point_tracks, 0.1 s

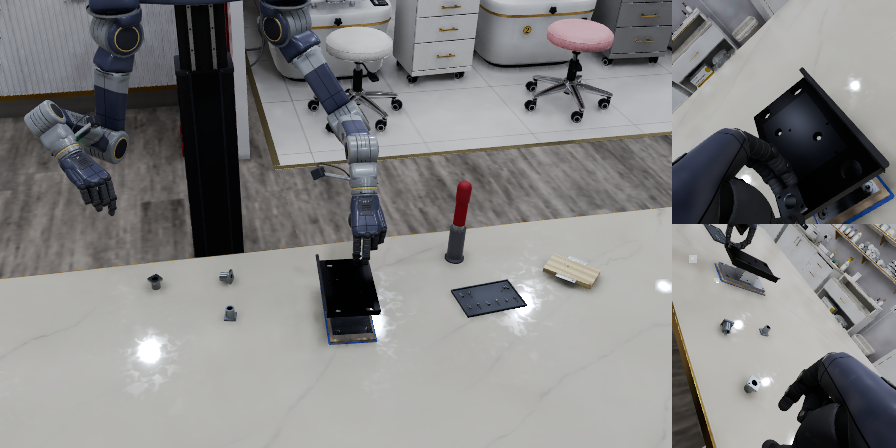R -532 -37 1768, 12 88 47, 78 21 -59, 18, tips 15 24 125, 15 70 125, 6 44 74, -10 40 66, -21 39 59. L 52 70 1737, -2 82 58, -12 -57 81, 21, tips 15 -27 124, 24 -64 125, 6 -64 125, -10 -43 56, -22 -41 51. Base. Camera 1149, 2 -82 -57
0: (89.8, 159.5, 1.712)
1: (98.9, 205.5, 1.779)
2: (108.7, 208.7, 1.757)
3: (0.015, 0.024, 0.125)
4: (0.015, 0.070, 0.125)
5: (0.006, 0.044, 0.074)
6: (-0.010, 0.040, 0.066)
7: (-0.021, 0.039, 0.059)
10: (360.1, 210.0, 1.668)
11: (356.7, 248.4, 1.754)
12: (359.3, 259.5, 1.720)
13: (0.015, -0.027, 0.124)
14: (0.024, -0.064, 0.125)
15: (0.006, -0.064, 0.125)
16: (-0.010, -0.043, 0.056)
17: (-0.022, -0.041, 0.051)
base: (0.000, 0.000, 0.000)

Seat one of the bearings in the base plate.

0: (89.9, 159.6, 1.711)
1: (98.9, 205.6, 1.779)
2: (108.8, 208.9, 1.757)
4: (0.016, 0.070, 0.125)
5: (0.006, 0.044, 0.075)
10: (360.2, 211.4, 1.668)
11: (357.1, 251.5, 1.749)
12: (358.8, 258.7, 1.727)
13: (0.016, -0.045, 0.119)
14: (0.023, -0.057, 0.123)
15: (0.006, -0.056, 0.122)
17: (-0.021, -0.041, 0.051)
